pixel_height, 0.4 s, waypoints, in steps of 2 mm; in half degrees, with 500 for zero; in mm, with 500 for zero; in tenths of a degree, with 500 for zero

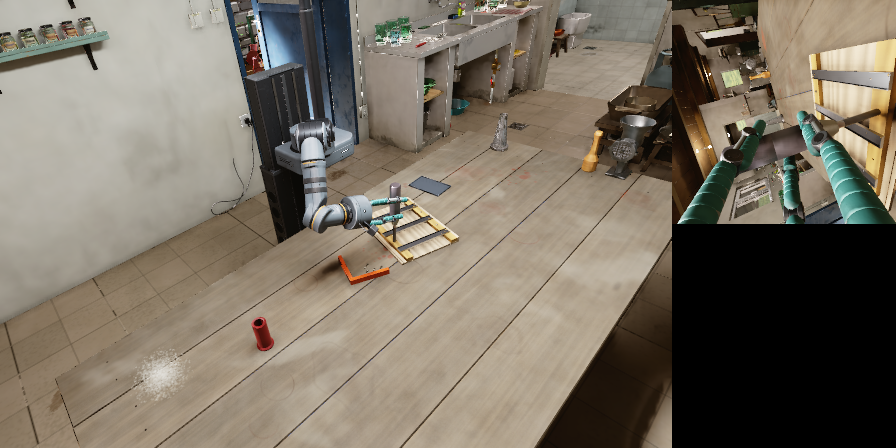R 126 728 1085, 82 28 50, 5 83 -55, 52. Base. Camera 1657, -6 58 81, 99 10 0

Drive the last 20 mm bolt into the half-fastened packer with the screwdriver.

R413202457471499546461 B500500500
